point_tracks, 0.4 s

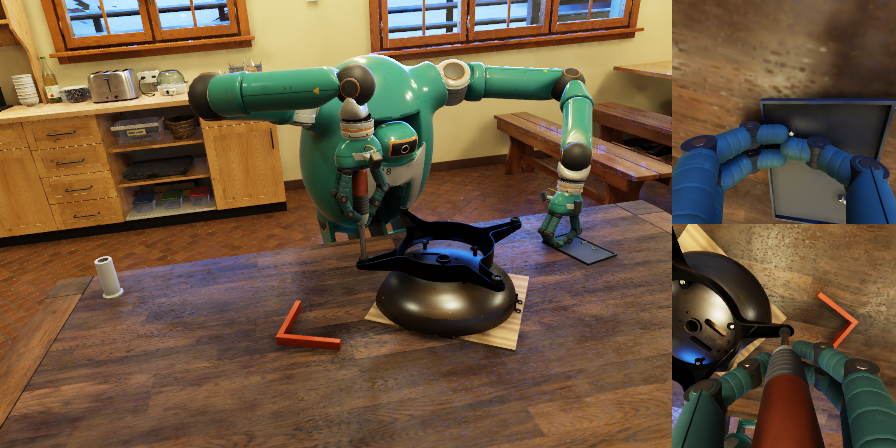R 50 -25 926, 8 91 40, -91 23 -35, 18, tips 0 -19 146, 12 16 146, -12 17 146. L 579 58 1258, -5 95 31, 95 -5 31, 0, tips 0 6 128, 12 -5 129, -12 -5 129. Base. Camera 614, -8 -91 -41
0: (357.5, 149.0, 0.878)
1: (369.9, 207.9, 0.932)
2: (352.2, 212.2, 0.919)
3: (0.000, -0.019, 0.146)
4: (0.012, 0.016, 0.146)
5: (-0.012, 0.017, 0.146)
10: (565.9, 200.8, 1.221)
11: (560.1, 245.0, 1.261)
12: (553.9, 245.5, 1.255)
13: (0.000, 0.006, 0.128)
14: (0.012, -0.005, 0.129)
15: (-0.012, -0.005, 0.129)
base: (0.000, 0.000, 0.000)

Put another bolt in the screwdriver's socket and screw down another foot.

0: (357.7, 150.9, 0.879)
1: (366.7, 210.3, 0.931)
2: (355.7, 213.0, 0.923)
3: (0.000, 0.001, 0.137)
4: (0.012, 0.003, 0.141)
5: (-0.012, -0.001, 0.139)
10: (566.0, 200.6, 1.221)
11: (560.2, 244.7, 1.261)
12: (553.9, 245.2, 1.255)
13: (0.000, 0.005, 0.127)
14: (0.012, -0.005, 0.130)
15: (-0.012, -0.004, 0.129)
